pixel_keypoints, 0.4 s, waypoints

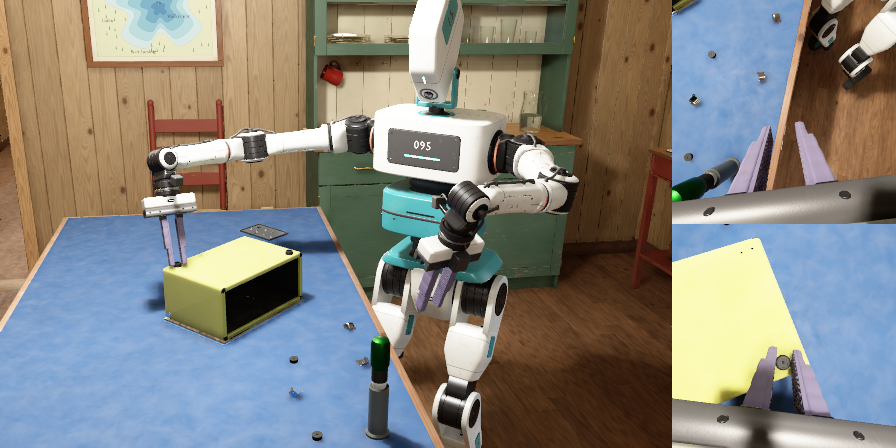R -405 93 1753, 15 99 -2, -90 13 -41, 20. L 193 160 1413, -19 78 60, 87 -15 47, 31. Base. Camera 829, 1 -95 -33

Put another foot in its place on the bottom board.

R335484500351551501332555499 L609549500 B500500500
